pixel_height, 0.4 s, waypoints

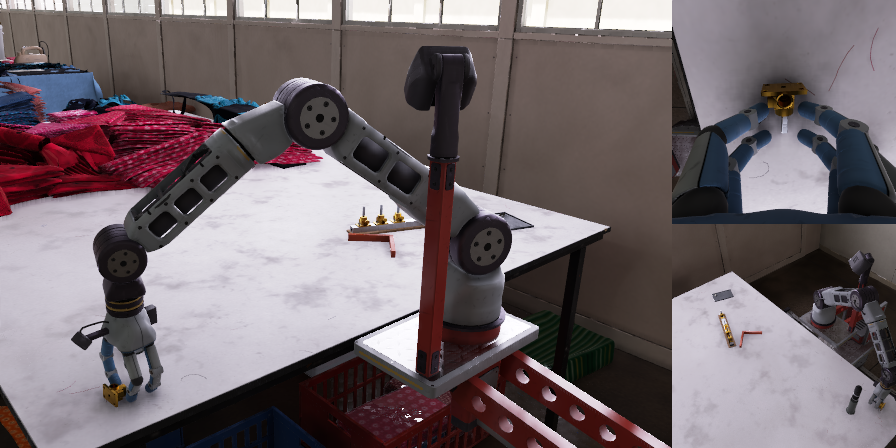R -343 618 919, -3 100 7, -74 -7 67, 31, tips 18 -24 146, 18 24 147, -18 24 147, -18 -24 147. Base. Camera 635, 1 33 94, 100 -2 0

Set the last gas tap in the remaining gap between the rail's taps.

R132381019501500500488t500505500i500495500m500495500r500505500 B500501500
